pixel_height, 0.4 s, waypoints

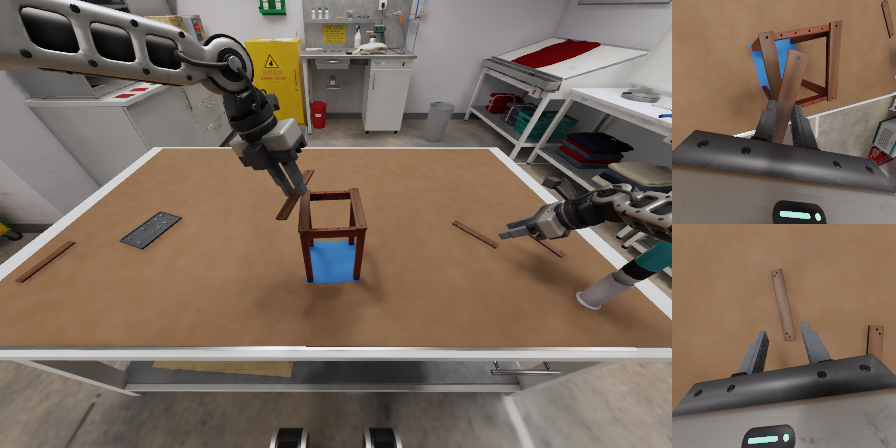R 486 451 440, -37 82 44, 76 0 65, 46. L -81 254 361, 32 95 4, 90 -29 -32, 22. Base. Head 0 44. Camera 524, 0 70 72, 100 0 0

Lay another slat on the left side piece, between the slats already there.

R508229074 L324188254491468526497 B500500500
